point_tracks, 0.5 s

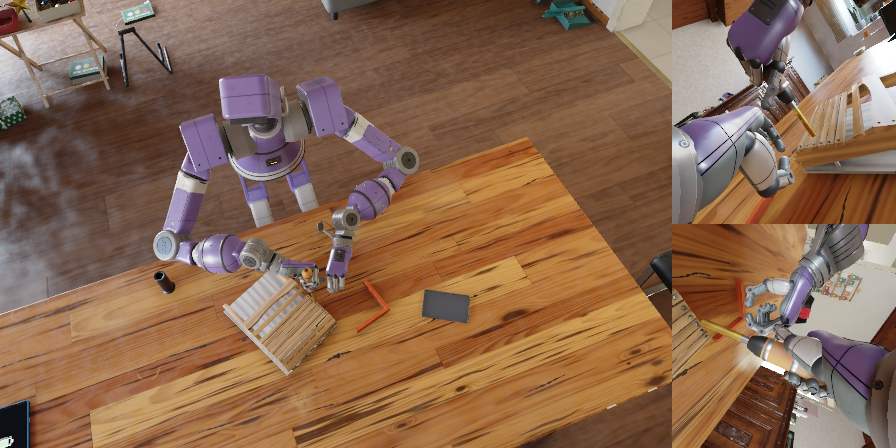R -53 211 1550, 48 86 -15, 86 -43 26, 0, tips 66 95 78, 21 32 75, 5 28 62, -11 28 52. L -7 204 1687, -1 85 52, 19 -51 84, 2, tips 18 -34 106, 18 -60 108, 7 -43 74, -10 -40 66. Base. Camera 2397, -7 -53 -84
0: (297.1, 259.6, 1.569)
1: (313.6, 297.5, 1.548)
2: (319.6, 294.3, 1.553)
3: (0.066, 0.095, 0.078)
4: (0.021, 0.032, 0.075)
5: (0.005, 0.028, 0.062)
6: (-0.011, 0.028, 0.052)
10: (333.3, 256.6, 1.625)
11: (333.5, 285.8, 1.697)
12: (332.2, 290.1, 1.678)
13: (0.018, -0.034, 0.106)
14: (0.018, -0.060, 0.108)
15: (0.007, -0.043, 0.074)
16: (-0.010, -0.040, 0.066)
base: (0.000, 0.000, 0.000)

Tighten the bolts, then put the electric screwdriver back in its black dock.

0: (301.5, 265.0, 1.575)
1: (317.9, 302.8, 1.554)
2: (323.9, 299.5, 1.559)
3: (0.064, 0.095, 0.080)
4: (0.021, 0.031, 0.069)
5: (0.006, 0.030, 0.059)
6: (-0.011, 0.030, 0.050)
10: (333.4, 256.6, 1.625)
11: (333.6, 285.8, 1.697)
12: (332.2, 290.1, 1.678)
14: (0.018, -0.059, 0.108)
15: (0.006, -0.043, 0.074)
16: (-0.010, -0.040, 0.065)
